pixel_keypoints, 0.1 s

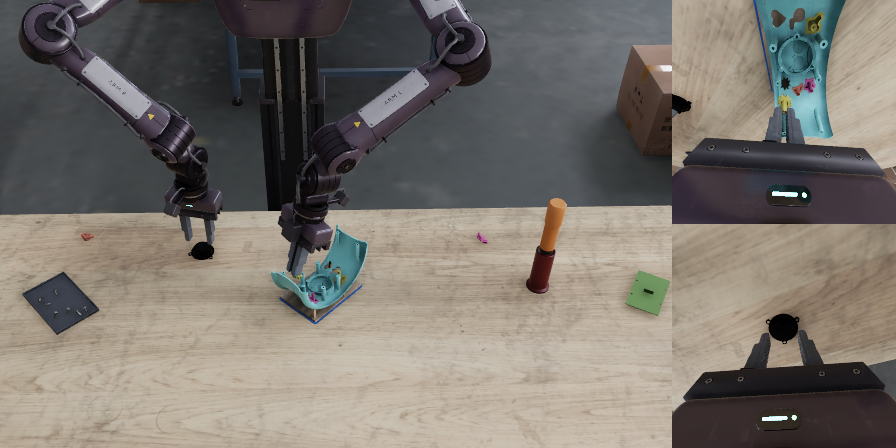R -298 27 1677, 1 75 66, -97 -14 17, 40. L -83 87 1536, -24 84 48, 61 52 -60, 6. Base. Camera 1176, 0 -75 -66

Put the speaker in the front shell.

R357453500377520500351514500 L472489502462569503456561501 B500500500
